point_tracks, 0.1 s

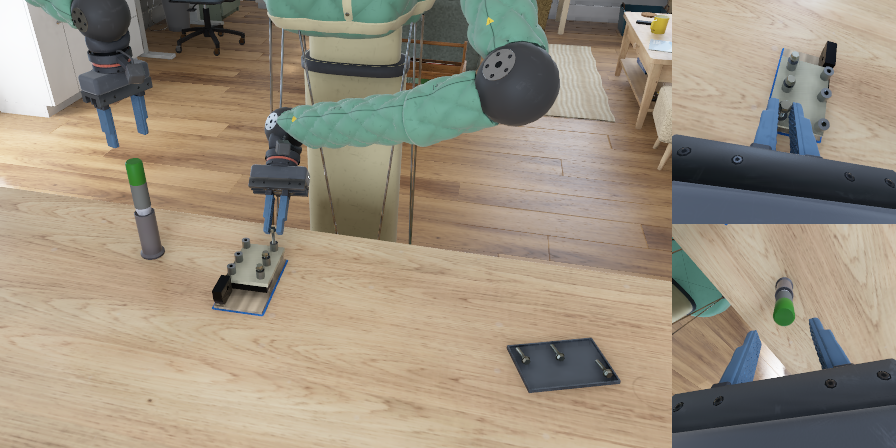R -373 -162 1067, 1 83 56, -56 46 -69, 56. L -120 7 1147, -9 95 -28, -99 -6 14, 14. Base. Camera 721, 0 -83 -55
0: (112.3, 67.2, 1.000)
1: (143.2, 125.3, 1.093)
2: (109.3, 140.4, 1.041)
10: (280.3, 168.5, 1.181)
11: (264.3, 225.9, 1.149)
12: (281.3, 226.9, 1.144)
base: (0.000, 0.000, 0.000)

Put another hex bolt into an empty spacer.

0: (112.4, 67.2, 1.000)
1: (143.2, 125.3, 1.093)
2: (109.2, 140.4, 1.041)
10: (279.5, 168.7, 1.181)
11: (264.8, 226.1, 1.148)
12: (279.2, 227.0, 1.144)
